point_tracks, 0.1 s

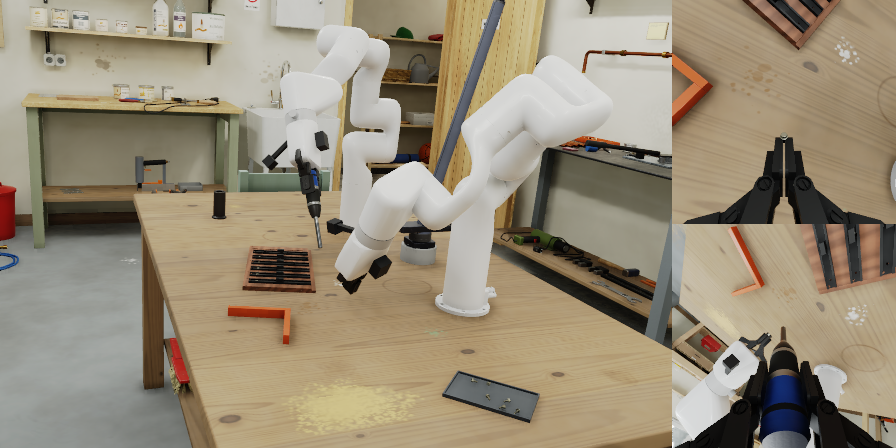R -59 -90 1463, 15 95 -26, 32 20 93, 31. L 34 121 1321, -26 66 71, 74 -33 58, 2. Camera 560, 7 -96 -27
0: (302.4, 136.9, 1.494)
1: (305.4, 181.5, 1.439)
2: (313.2, 187.3, 1.487)
10: (367.9, 244.1, 1.237)
11: (354.9, 278.6, 1.328)
12: (347.4, 282.6, 1.315)

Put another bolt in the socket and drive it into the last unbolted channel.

0: (305.2, 142.2, 1.488)
1: (311.2, 188.2, 1.444)
2: (314.6, 190.5, 1.462)
10: (356.7, 240.5, 1.258)
11: (344.0, 272.9, 1.351)
12: (335.5, 274.4, 1.342)
